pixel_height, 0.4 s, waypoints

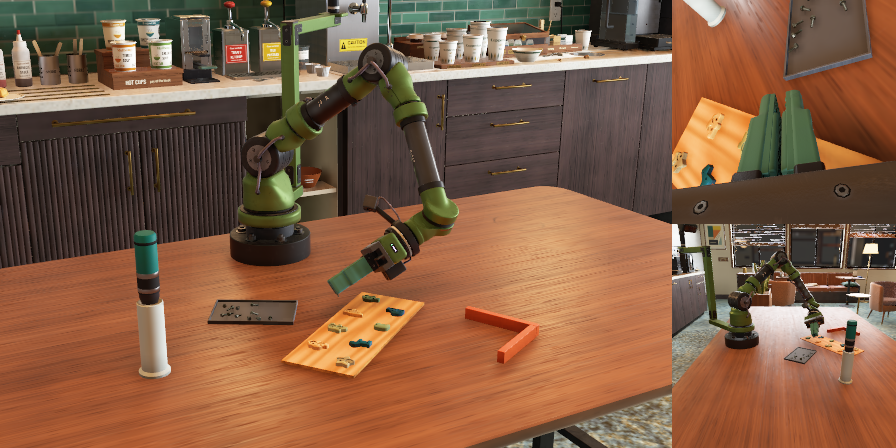R 1 545 1390, -82 46 -33, -14 39 91, 6. Camera 605, 0 30 95, 100 0 0

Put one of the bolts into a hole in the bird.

R347286056524453531494
